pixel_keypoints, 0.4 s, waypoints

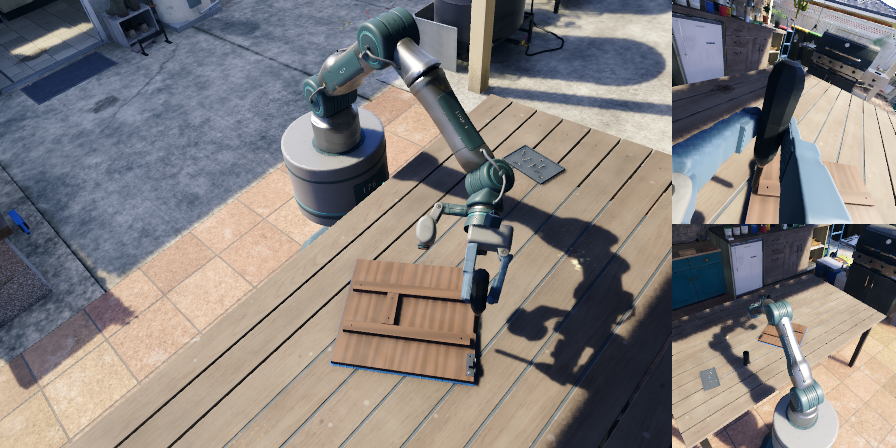R 258 137 943, -24 91 -33, -94 -13 32, 29. Base. Camera 1770, -15 -68 -72

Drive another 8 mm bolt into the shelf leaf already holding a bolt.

R635551489631640489620637479
